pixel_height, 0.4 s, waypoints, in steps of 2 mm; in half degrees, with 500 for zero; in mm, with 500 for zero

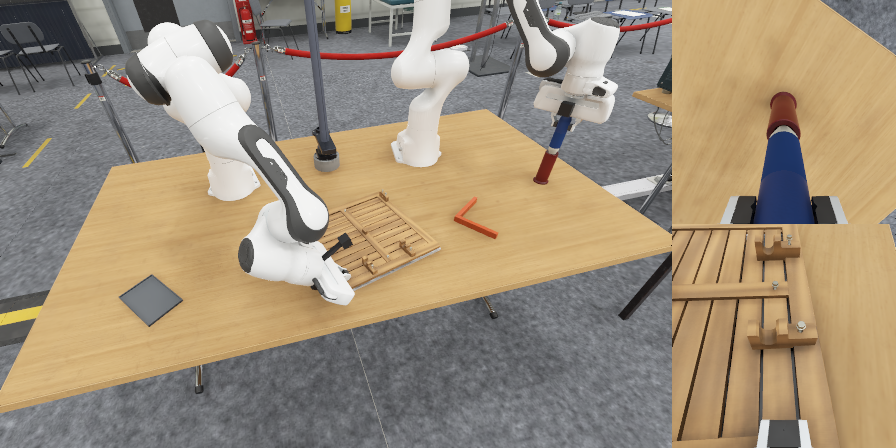R -12 674 580, 71 63 33, 43 -1 -90, 0. L 685 498 1006, 0 100 0, 69 0 -73, 33. Camera 1467, -3 65 76, 100 5 0

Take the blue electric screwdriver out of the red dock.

R343274393500500501501 L570106513500500500467
